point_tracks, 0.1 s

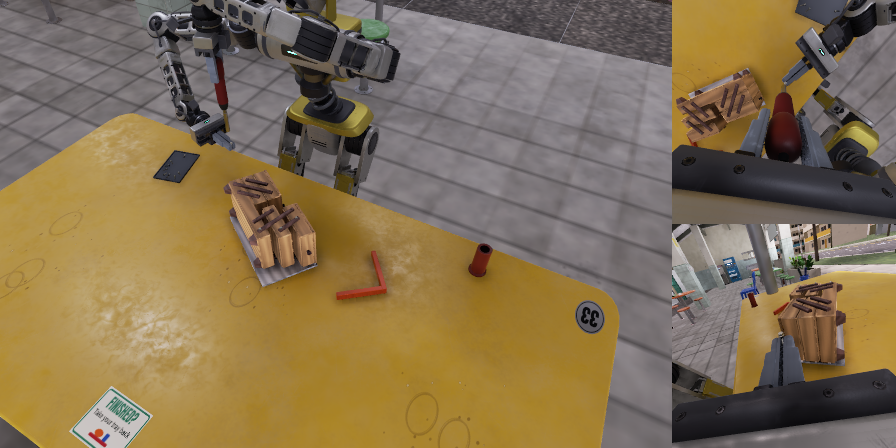R -318 -236 1381, 73 57 -38, -68 53 -50, 2. L -310 -391 1202, -2 69 73, 14 -72 68, 34. Base. Camera 1008, 0 -68 -73
0: (204.1, 124.7, 1.426)
1: (231.9, 142.7, 1.387)
2: (226.1, 145.9, 1.376)
10: (208.1, 27.1, 1.115)
11: (219.5, 67.9, 1.221)
12: (212.8, 78.2, 1.184)
base: (0.000, 0.000, 0.000)

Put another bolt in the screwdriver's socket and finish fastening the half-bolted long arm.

0: (204.1, 124.7, 1.427)
1: (231.7, 142.8, 1.386)
2: (226.3, 145.8, 1.376)
10: (208.2, 27.1, 1.116)
11: (217.5, 71.0, 1.210)
12: (215.0, 74.9, 1.196)
